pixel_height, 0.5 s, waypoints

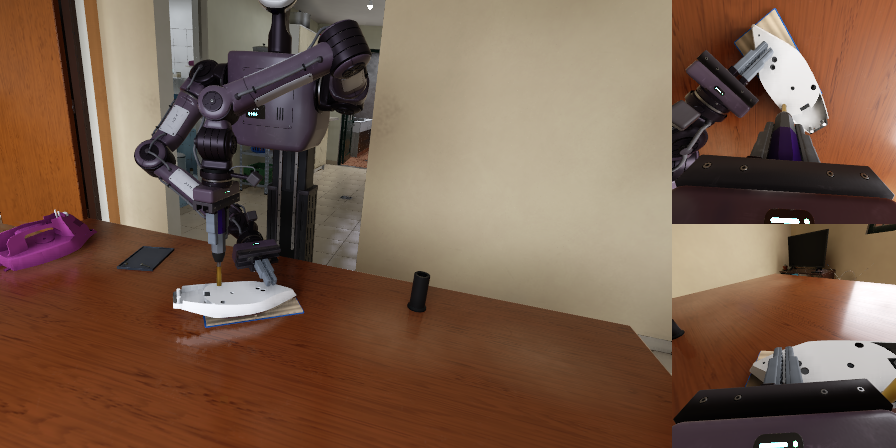R -122 430 809, 51 31 -80, -84 0 -54, 4. L -241 323 795, 0 100 0, -28 0 -96, 29. Base. Camera 493, 3 32 95, 100 -8 0

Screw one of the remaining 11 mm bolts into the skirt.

R269278063500500500504 L217235170500500500471 B500501500
